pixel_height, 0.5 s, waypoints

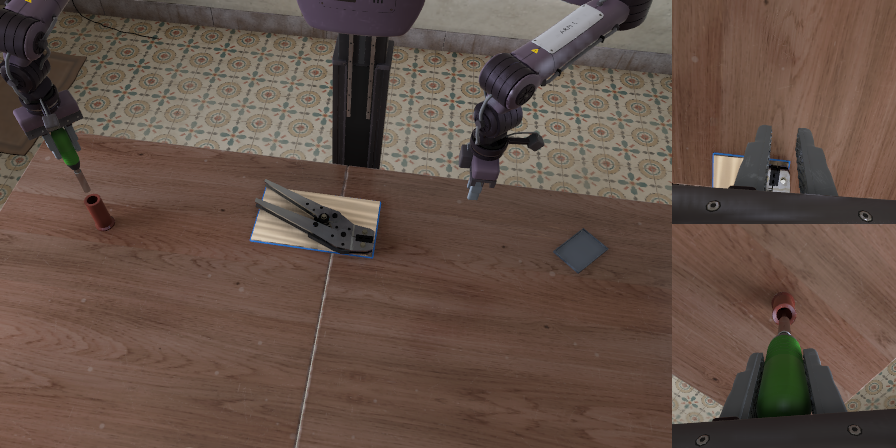R -564 895 830, -1 100 -2, -80 -2 -60, 30. L 294 912 741, 0 100 0, -12 0 -99, 20. Base. Camera 1170, 1 81 58, 100 -1 0

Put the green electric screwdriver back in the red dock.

R063151265500500501470 L473188257500500502500 B500500500
